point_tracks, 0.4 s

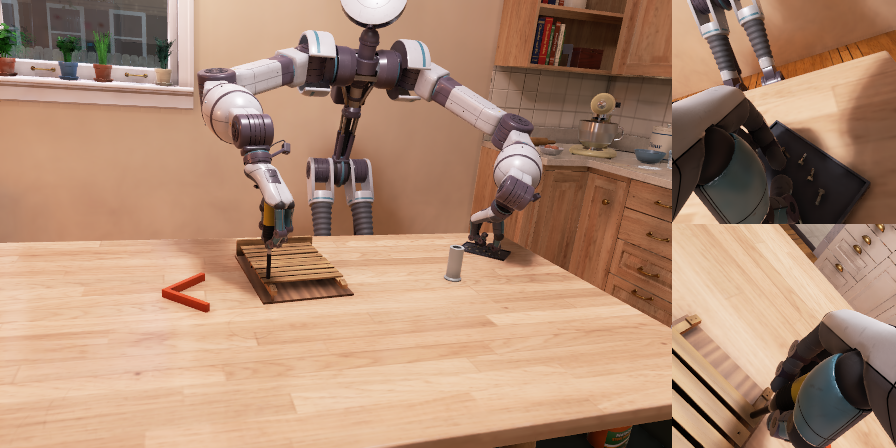R -154 31 1239, -19 92 33, 57 38 -73, 21, tips 22 38 153, 33 78 155, 9 80 154. L 479 79 1692, 7 92 38, 55 28 -79, 0, tips 24 -43 133, 27 -73 135, 9 -55 93. Base. Camera 539, 8 -95 -29
0: (277.1, 187.7, 1.199)
1: (265.1, 232.7, 1.253)
2: (273.5, 239.6, 1.224)
3: (0.022, 0.038, 0.153)
4: (0.033, 0.078, 0.155)
5: (0.009, 0.080, 0.154)
10: (486.2, 212.7, 1.647)
11: (487.2, 248.6, 1.684)
12: (482.3, 246.7, 1.700)
13: (0.024, -0.043, 0.133)
14: (0.027, -0.073, 0.135)
15: (0.009, -0.055, 0.093)
base: (0.000, 0.000, 0.000)

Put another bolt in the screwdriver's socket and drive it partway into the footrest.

0: (277.1, 187.7, 1.198)
1: (266.7, 234.0, 1.248)
2: (271.9, 238.3, 1.229)
3: (0.022, 0.062, 0.145)
4: (0.032, 0.070, 0.152)
5: (0.009, 0.067, 0.148)
10: (485.6, 215.6, 1.650)
11: (486.7, 251.4, 1.687)
12: (481.8, 249.4, 1.703)
13: (0.024, -0.044, 0.133)
15: (0.009, -0.055, 0.092)
